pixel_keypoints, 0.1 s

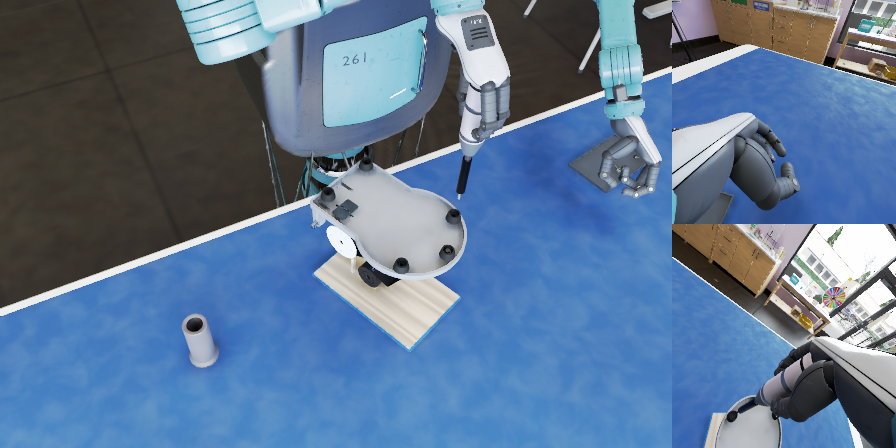R 183 -140 862, 3 65 76, 27 73 -63, 27, tips 9 27 124, 25 68 125, 6 71 125. L 500 -56 1184, -45 86 22, -89 -46 -1, 4, tips 18 -33 106, 19 -61 107, 6 -44 74. Base. Camera 980, 0 -63 -78

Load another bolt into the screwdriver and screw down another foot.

R651220499633326494644349505t503516496i498493499m500491497 L813351507776440516786445517t500500500i500500500m500500500
